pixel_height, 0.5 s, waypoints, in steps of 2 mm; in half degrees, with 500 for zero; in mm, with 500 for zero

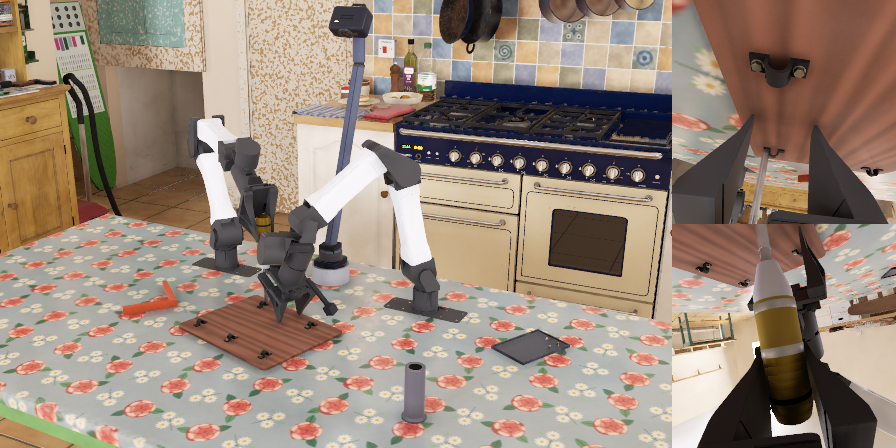R -177 652 1849, 38 49 -78, 90 0 43, 36. L -115 816 1761, -32 86 41, -77 2 -64, 56. Camera 1600, 0 32 95, 100 1 0

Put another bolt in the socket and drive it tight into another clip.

R263236474499500499490 L289314392500500500499
